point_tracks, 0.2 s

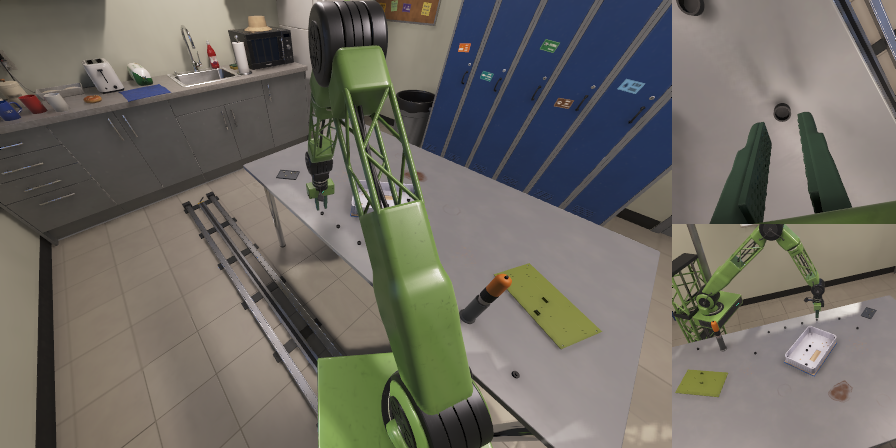R -66 -70 1050, 0 69 72, -94 23 -23, 25. Base. Head -4 46. Camera 745, 0 -69 -72
0: (319.4, 186.4, 0.964)
1: (325.3, 206.5, 1.055)
2: (315.9, 208.7, 1.045)
base: (0.000, 0.000, 0.000)
head: (-0.069, 0.803)

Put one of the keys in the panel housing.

0: (319.5, 187.5, 0.968)
1: (325.4, 207.5, 1.059)
2: (315.9, 209.7, 1.049)
